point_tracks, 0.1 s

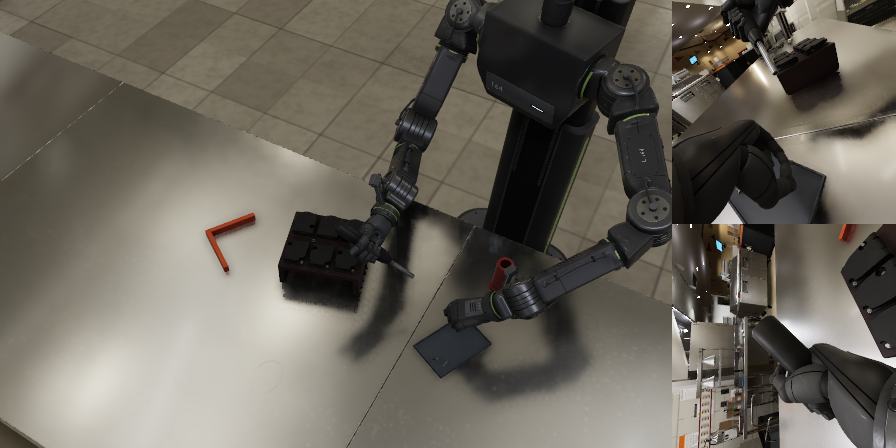R 58 66 1382, 0 53 -85, -75 56 35, 0, tips 30 55 85, 17 30 59, 5 29 59, -7 25 56, -18 25 53. L 275 211 1507, -3 46 89, 100 5 1, 0, tips 15 -33 90, 16 -44 91, 6 -37 57, -8 -35 50, -18 -34 46. Base. Camera 1326, 0 -65 -76
0: (361.3, 224.3, 1.484)
1: (367.0, 252.8, 1.378)
2: (359.5, 258.1, 1.385)
3: (0.030, 0.055, 0.085)
4: (0.017, 0.030, 0.059)
5: (0.005, 0.029, 0.059)
6: (-0.007, 0.025, 0.056)
7: (-0.018, 0.025, 0.053)
10: (468.9, 298.0, 1.401)
11: (462.5, 317.8, 1.507)
12: (453.5, 317.4, 1.507)
13: (0.015, -0.033, 0.090)
14: (0.016, -0.044, 0.091)
15: (0.006, -0.037, 0.057)
16: (-0.008, -0.035, 0.050)
17: (-0.018, -0.034, 0.046)
base: (0.000, 0.000, 0.000)

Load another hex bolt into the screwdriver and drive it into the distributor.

0: (361.4, 223.9, 1.483)
1: (367.0, 252.5, 1.378)
2: (359.5, 257.8, 1.385)
3: (0.029, 0.059, 0.084)
4: (0.018, 0.037, 0.047)
5: (0.005, 0.038, 0.049)
6: (-0.009, 0.037, 0.043)
7: (-0.019, 0.034, 0.038)
10: (467.7, 294.5, 1.403)
11: (458.1, 312.0, 1.512)
12: (449.6, 313.0, 1.509)
13: (0.015, -0.034, 0.089)
14: (0.016, -0.042, 0.090)
15: (0.005, -0.037, 0.057)
